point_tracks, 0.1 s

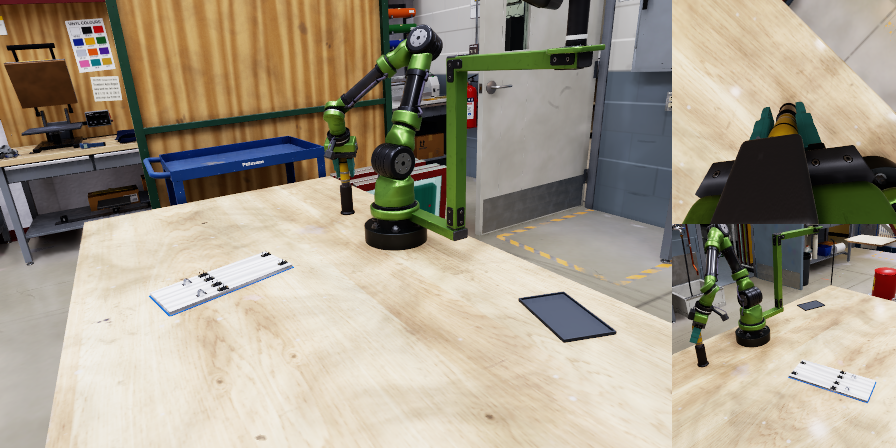R 31 -168 1485, 16 71 68, 97 0 -23, 33. Camera 473, -8 -94 -33
0: (338.8, 140.1, 1.403)
1: (336.5, 171.4, 1.491)
2: (352.7, 170.9, 1.479)

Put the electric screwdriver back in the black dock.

0: (338.8, 140.6, 1.404)
1: (341.6, 171.7, 1.488)
2: (347.6, 171.5, 1.483)
